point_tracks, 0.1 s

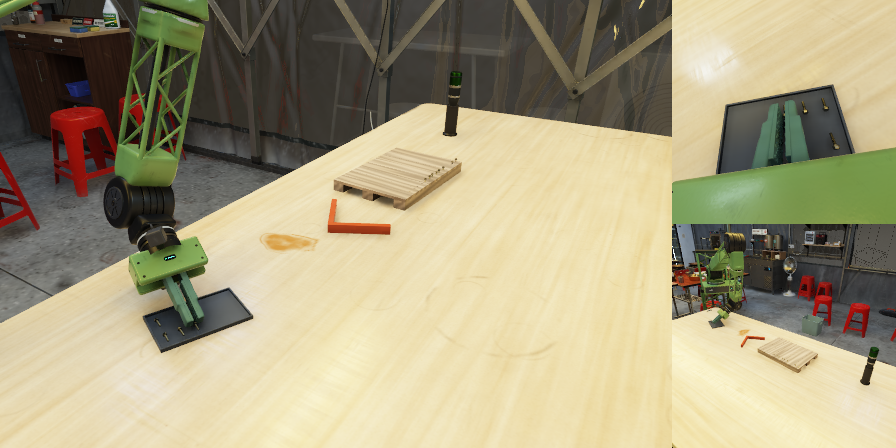R -214 156 785, 50 80 -34, -80 27 -54, 6. Base. Camera 506, 0 -89 -45
0: (166.0, 260.4, 0.826)
1: (203.9, 321.2, 0.792)
2: (188.0, 327.5, 0.778)
base: (0.000, 0.000, 0.000)

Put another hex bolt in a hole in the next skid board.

0: (165.8, 258.8, 0.825)
1: (201.9, 320.4, 0.789)
2: (189.6, 325.2, 0.778)
